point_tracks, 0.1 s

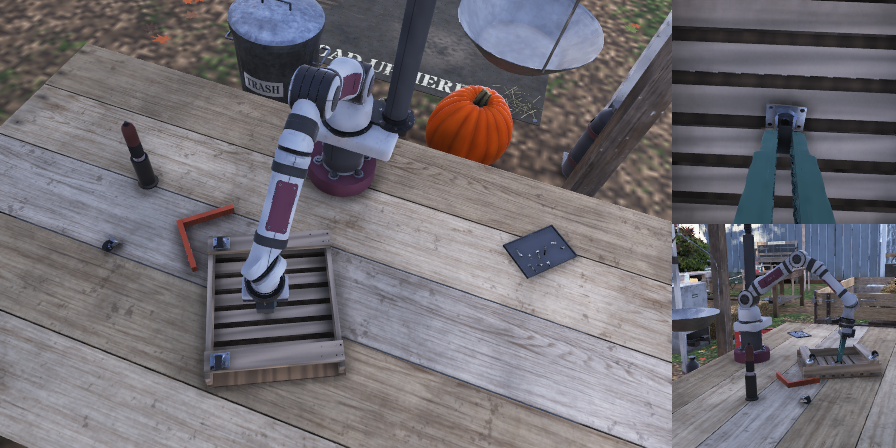R -140 163 1014, -11 39 91, 99 0 12, 10. Camera 986, 7 -56 -83
0: (264.5, 287.6, 0.905)
1: (258.1, 303.9, 1.013)
2: (273.3, 303.6, 1.016)

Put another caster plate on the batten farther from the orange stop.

0: (265.4, 286.2, 0.898)
1: (259.8, 303.3, 1.006)
2: (273.2, 303.1, 1.009)
